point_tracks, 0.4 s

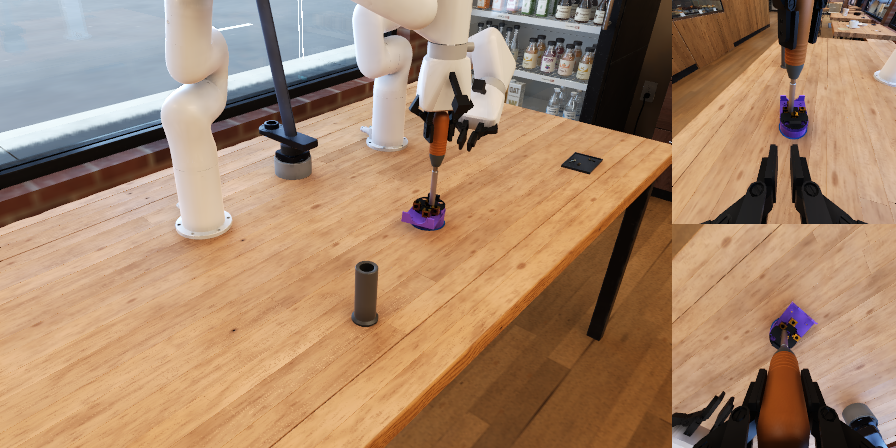R 214 -197 1138, 0 86 50, -98 10 -17, 34. L 311 -200 1296, -43 79 -44, -88 -26 40, 13. Camera 645, 0 -86 -51
0: (444.0, 69.9, 1.078)
1: (450.6, 127.1, 1.143)
2: (425.8, 129.0, 1.134)
10: (482.4, 103.1, 1.349)
11: (459.8, 136.8, 1.303)
12: (473.5, 139.5, 1.289)

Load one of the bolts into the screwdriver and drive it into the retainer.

0: (443.5, 74.6, 1.082)
1: (442.4, 131.9, 1.145)
2: (433.1, 132.5, 1.141)
10: (482.4, 103.0, 1.349)
11: (459.7, 136.7, 1.303)
12: (473.6, 139.5, 1.289)
